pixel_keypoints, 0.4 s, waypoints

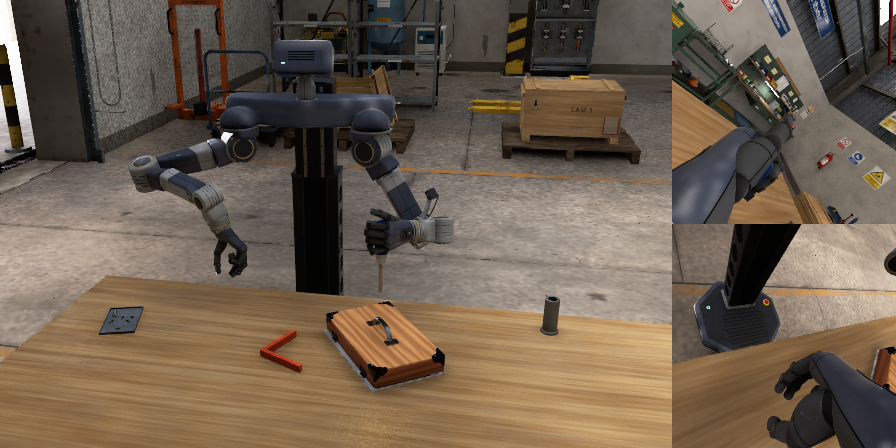R -326 138 2034, -26 96 13, 85 17 50, 28, tips 15 25 124, 24 68 126, 6 68 125, -10 40 66, -21 40 59. L 59 0 1770, -97 -15 18, 22 -24 95, 0, tips 64 -96 79, 22 -43 79, 5 -40 77, -11 -39 76, -29 -48 77. Base. Camera 946, -1 -93 -35

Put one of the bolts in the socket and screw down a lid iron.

R400510500381566499398571501t500500500i500501500m500500500r500500499l500500500 L569509499524497499522500499t500500500i500499495m500498494r500499495l500499499 B496462480
